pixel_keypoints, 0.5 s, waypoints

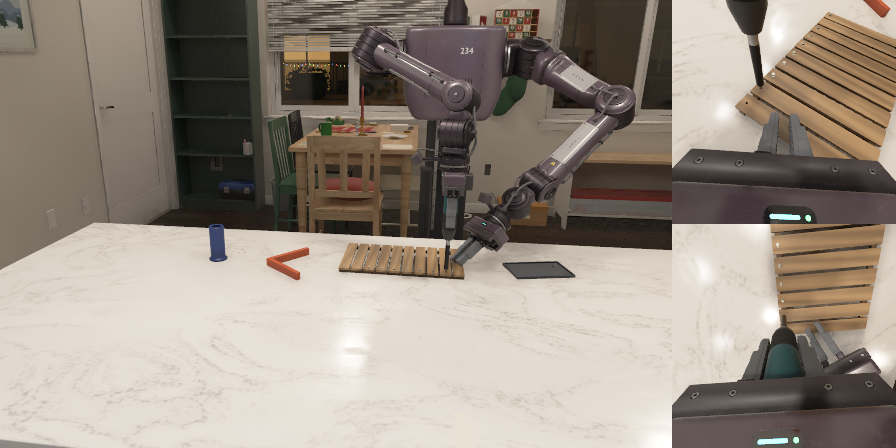R 271 -9 1250, 0 95 30, 16 -30 94, 33. L 313 89 1340, -73 68 -8, -36 -28 89, 12. Base. Camera 1273, 0 -95 -30

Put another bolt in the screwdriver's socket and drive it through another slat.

R616421501613497513612493488 L654505501618549502625556502 B500500500
